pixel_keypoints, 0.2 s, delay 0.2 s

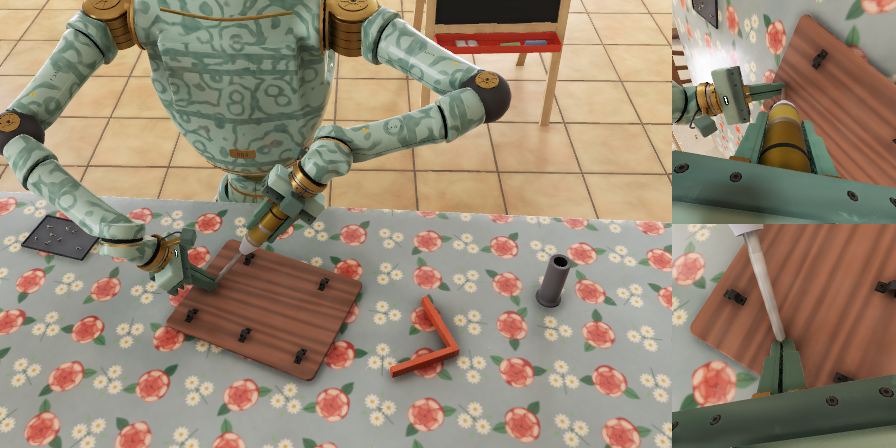R -249 115 1282, 60 44 67, 26 68 -68, 1. L -137 10 1219, -63 66 41, 78 53 34, 37. Base. Camera 1012, -1 -71 -71

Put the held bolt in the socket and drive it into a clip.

R327550502373582500374591503 L464444501436519500415499503 B500500500
